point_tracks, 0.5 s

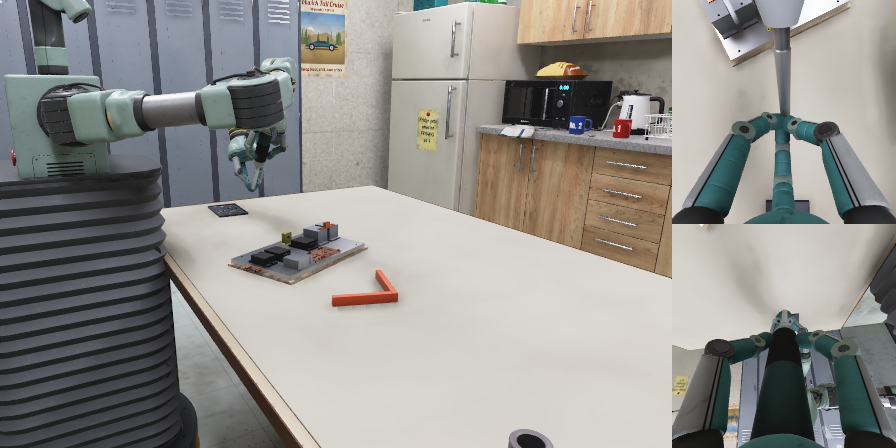R -198 -193 1341, -28 64 71, -93 -37 -3, 27, tips 0 -22 146, 19 12 146, -17 11 146. L -243 -108 1450, 25 95 -21, -57 -3 -82, 0, tips 0 4 145, 5 -1 145, -5 -5 146. Base. Camera 421, 1 -96 -27
0: (269.1, 114.8, 1.255)
1: (268.8, 154.0, 1.341)
2: (252.4, 147.3, 1.340)
3: (0.000, -0.022, 0.146)
4: (0.019, 0.012, 0.146)
5: (-0.017, 0.011, 0.146)
10: (241.6, 147.4, 1.475)
11: (248.1, 185.2, 1.442)
12: (253.0, 185.8, 1.458)
13: (0.000, 0.004, 0.145)
14: (0.005, -0.001, 0.145)
15: (-0.005, -0.005, 0.146)
base: (0.000, 0.000, 0.000)

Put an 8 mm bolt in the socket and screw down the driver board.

0: (269.3, 114.2, 1.254)
1: (266.5, 152.5, 1.340)
2: (255.2, 147.9, 1.339)
3: (0.000, 0.008, 0.128)
4: (-0.018, -0.012, 0.113)
5: (0.016, -0.007, 0.122)
10: (241.9, 147.4, 1.473)
11: (242.3, 184.5, 1.421)
12: (258.9, 186.5, 1.476)
13: (0.000, -0.025, 0.123)
14: (-0.030, 0.018, 0.110)
15: (0.030, 0.017, 0.109)
